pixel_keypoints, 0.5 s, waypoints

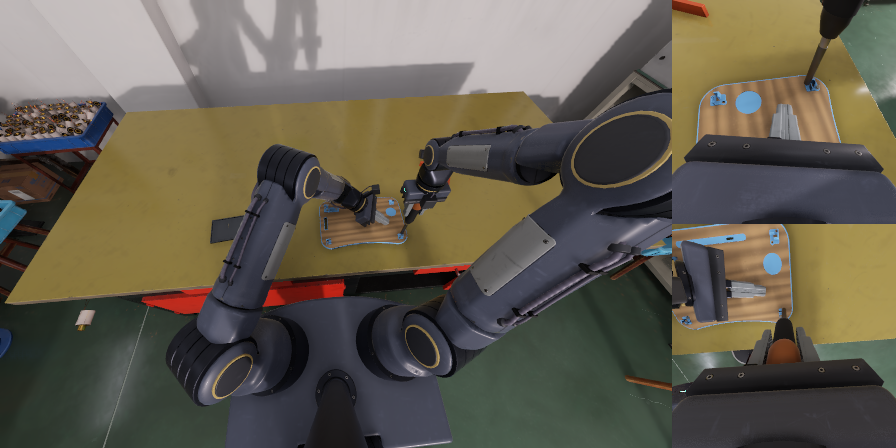R 233 -39 673, 0 50 87, 100 -7 5, 34. L 178 -11 812, 76 44 47, -17 85 -50, 0. Base. Camera 718, 0 -51 -86

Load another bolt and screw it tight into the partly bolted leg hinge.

R590442500568480501583479500 L524473504546501502548491508 B500500500
